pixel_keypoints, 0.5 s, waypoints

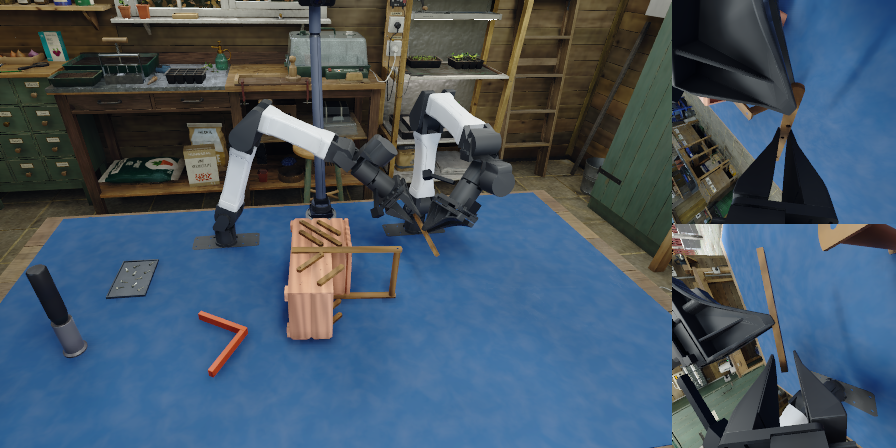R 202 -18 1052, 77 57 28, -63 65 43, 24. L 229 8 1019, -51 84 16, 75 35 56, 11. Camera 744, 2 -83 -55

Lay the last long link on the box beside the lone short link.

R543448500580484504574492494 L616443500592506498587501502
